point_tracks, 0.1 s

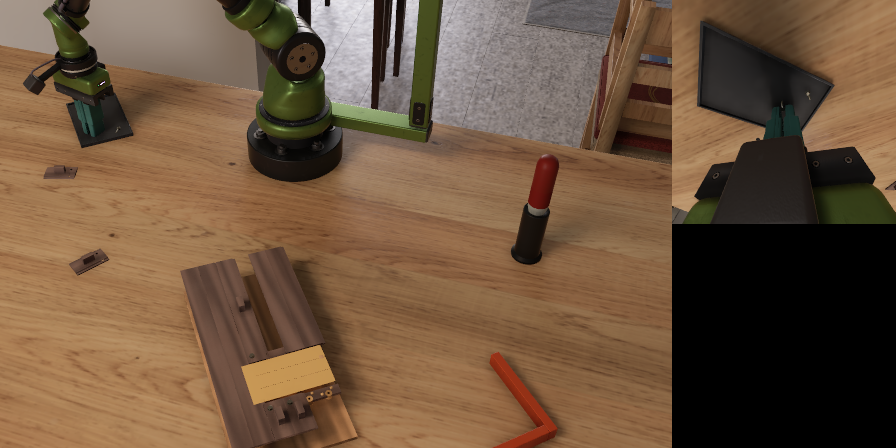R -448 -180 1433, -1 74 67, 86 35 -38, 6. Camera 856, 1 -74 -68
0: (78.4, 68.8, 1.352)
1: (87.2, 123.3, 1.438)
2: (97.9, 127.6, 1.428)

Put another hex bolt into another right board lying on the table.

0: (78.4, 68.8, 1.352)
1: (88.6, 123.8, 1.437)
2: (96.6, 127.1, 1.430)
